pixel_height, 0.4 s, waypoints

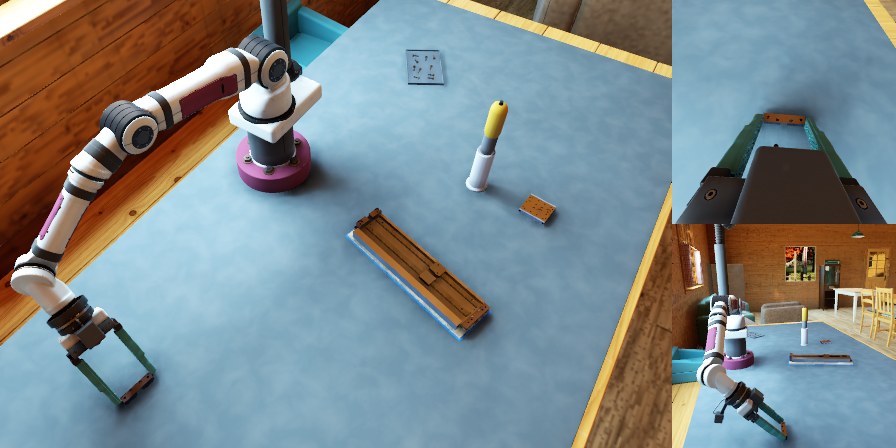R -354 930 364, 54 71 -46, -65 0 -76, 62. Camera 946, 0 80 61, 100 0 0

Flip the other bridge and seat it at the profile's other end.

R130380020500500500488
